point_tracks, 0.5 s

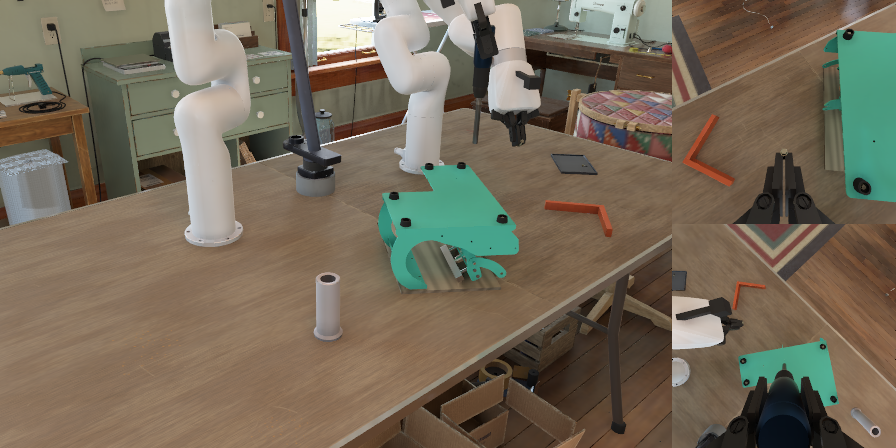R 269 -329 1127, 35 86 38, -9 43 -90, 34. L 389 -193 1340, 9 99 -11, -99 7 -16, 2. Camera 616, 0 -90 -43
0: (466.1, -26.6, 1.082)
1: (482.3, 38.0, 1.151)
2: (486.1, 43.0, 1.103)
10: (509.8, 79.0, 1.353)
11: (511.7, 133.3, 1.338)
12: (521.3, 132.8, 1.342)

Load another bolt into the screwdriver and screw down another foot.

0: (466.1, -27.2, 1.082)
1: (482.8, 38.1, 1.145)
2: (485.6, 41.8, 1.109)
10: (509.2, 86.0, 1.338)
11: (502.4, 137.3, 1.307)
12: (512.2, 137.8, 1.304)
